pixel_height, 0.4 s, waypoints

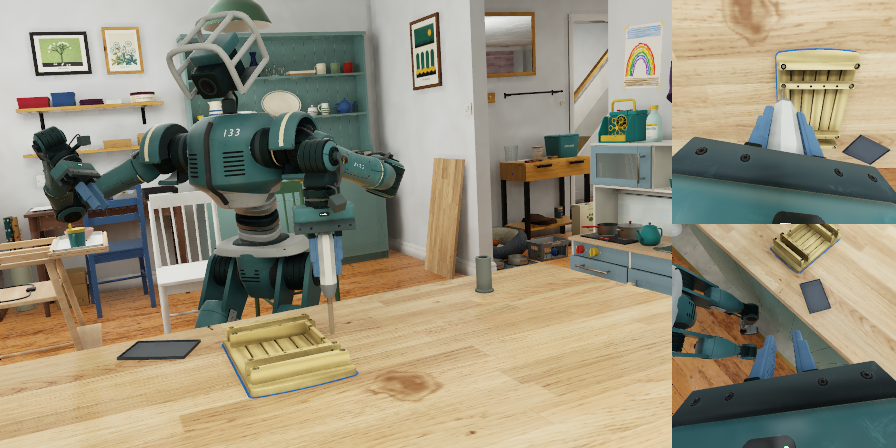R -590 144 1446, 58 77 -26, -23 -15 -96, 24. L -36 261 1087, 0 100 1, -99 0 -12, 30. Base. Camera 447, -1 16 99, 100 8 0

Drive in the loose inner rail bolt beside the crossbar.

R098203303500500500500 L328269183498500499470 B500500500
